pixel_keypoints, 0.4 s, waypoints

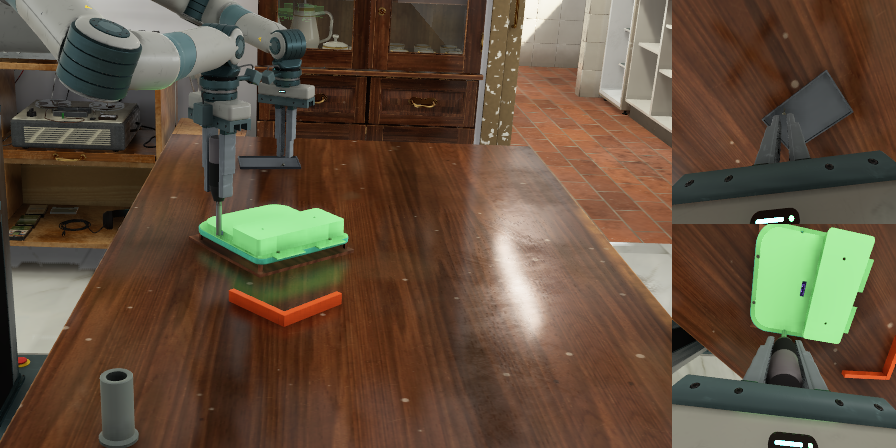R -214 -67 1750, -5 94 32, 66 27 -70, 35. L -124 -176 2336, -4 94 33, -93 -15 33, 11. Base. Camera 654, 4 -94 -33

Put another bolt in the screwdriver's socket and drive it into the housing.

R383351500375442498389452502 L450318500 B500500500
